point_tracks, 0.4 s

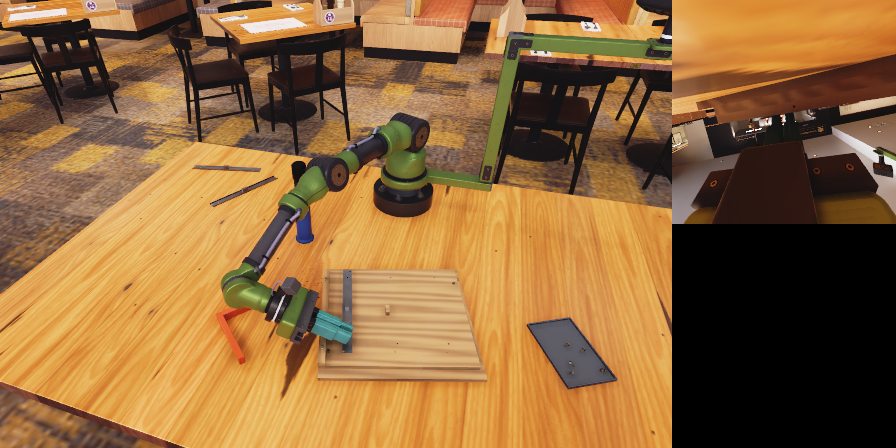R 16 209 838, 92 40 6, 21 -61 76, 6. Camera 720, -2 -80 -60
0: (285.7, 307.9, 0.831)
1: (342.2, 337.4, 0.828)
2: (344.9, 326.5, 0.848)

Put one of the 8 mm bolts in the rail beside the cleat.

0: (285.6, 308.6, 0.832)
1: (342.3, 336.9, 0.832)
2: (344.3, 328.5, 0.847)
